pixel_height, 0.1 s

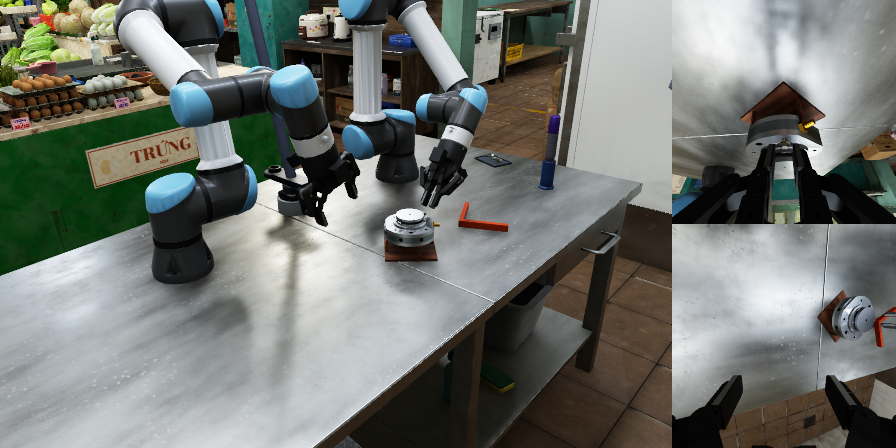R -16 442 1001, 24 94 25, 67 -34 66, 85. L 223 555 1291, -44 79 -43, 67 -4 -75, 19. Camera 673, -2 43 90, 100 4 0

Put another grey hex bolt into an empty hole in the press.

R336206231 L435189128507494505500
